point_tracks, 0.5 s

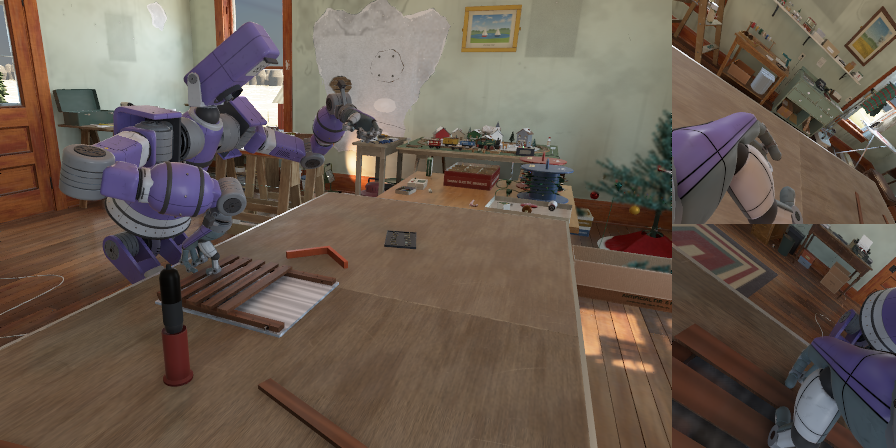R -326 127 1144, 9 96 25, -91 -2 41, 15, tips 16 25 106, 17 67 108, 7 45 63, -10 43 56. L 70 -265 1370, -22 59 -78, -96 -27 7, 23, tips 17 -21 106, 17 -73 107, 6 -44 74, -10 -40 66. Base. Camera 1237, 2 -96 -29
0: (193.6, 227.6, 1.114)
1: (207.6, 275.2, 1.137)
2: (196.1, 274.3, 1.151)
3: (0.016, 0.025, 0.106)
4: (0.017, 0.067, 0.108)
5: (0.007, 0.045, 0.063)
6: (-0.010, 0.043, 0.056)
10: (365.6, 115.8, 1.464)
11: (351.7, 130.9, 1.372)
12: (365.8, 134.7, 1.369)
13: (0.017, -0.021, 0.106)
14: (0.017, -0.073, 0.107)
15: (0.006, -0.044, 0.074)
16: (-0.010, -0.040, 0.066)
base: (0.000, 0.000, 0.000)

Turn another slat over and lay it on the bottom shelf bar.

0: (193.4, 223.1, 1.111)
1: (207.4, 270.8, 1.134)
2: (196.0, 270.0, 1.149)
3: (0.016, 0.026, 0.107)
4: (0.017, 0.068, 0.108)
5: (0.007, 0.044, 0.072)
6: (-0.010, 0.041, 0.063)
13: (0.016, -0.021, 0.107)
15: (0.006, -0.043, 0.074)
16: (-0.010, -0.040, 0.065)
